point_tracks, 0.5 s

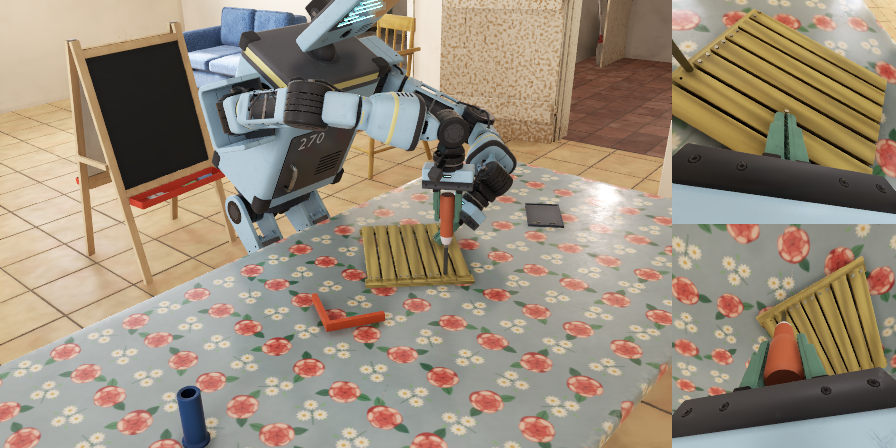R 255 -19 1516, 5 90 44, -96 -7 26, 34. L 267 37 1710, -67 73 7, -34 -40 85, 3. Base. Camera 810, -4 -90 -43
0: (447.6, 165.7, 1.464)
1: (458.1, 215.5, 1.509)
2: (434.4, 213.8, 1.523)
10: (470.0, 203.3, 1.702)
11: (435.9, 235.6, 1.720)
12: (440.1, 239.3, 1.701)
base: (0.000, 0.000, 0.000)

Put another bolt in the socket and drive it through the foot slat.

0: (447.6, 168.2, 1.466)
1: (450.5, 217.4, 1.516)
2: (441.7, 216.7, 1.521)
10: (470.0, 206.2, 1.706)
11: (436.0, 238.4, 1.725)
12: (440.6, 242.4, 1.703)
